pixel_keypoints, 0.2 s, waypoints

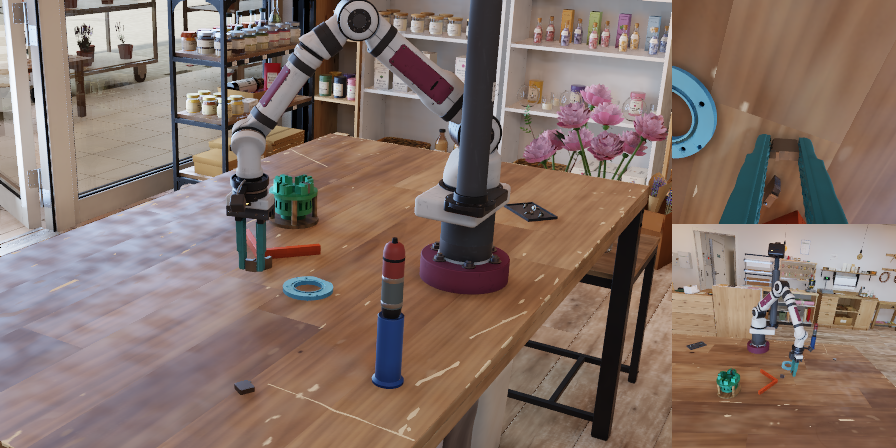R -158 74 1679, -1 92 38, -96 -11 24, 24. Camera 665, 3 -94 -33

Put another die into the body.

R415447502421537504412536500
